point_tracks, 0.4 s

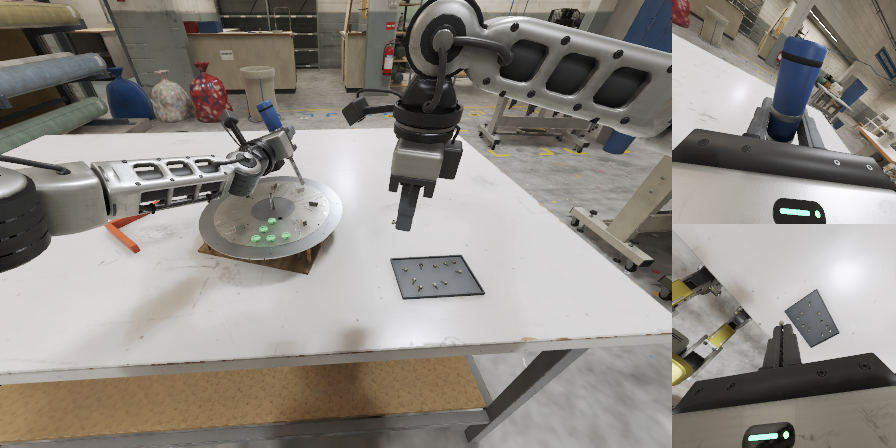R 96 -6 371, 0 78 62, 31 -59 75, 2. L -125 -213 625, 20 -60 77, 91 -18 -37, 34. Base. Head -4 38. Camera 392, 0 -79 -62
0: (421.1, 133.1, 0.296)
1: (402.7, 223.2, 0.363)
2: (404.5, 214.2, 0.379)
10: (260.7, 153.0, 0.532)
11: (291.5, 129.1, 0.615)
12: (272.3, 136.0, 0.635)
base: (0.000, 0.000, 0.000)
head: (-0.072, 0.665)

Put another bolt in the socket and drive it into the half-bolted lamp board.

0: (421.0, 132.6, 0.296)
1: (402.6, 222.6, 0.363)
2: (404.3, 214.2, 0.378)
10: (257.0, 136.1, 0.500)
11: (283.9, 115.9, 0.589)
12: (276.6, 119.2, 0.597)
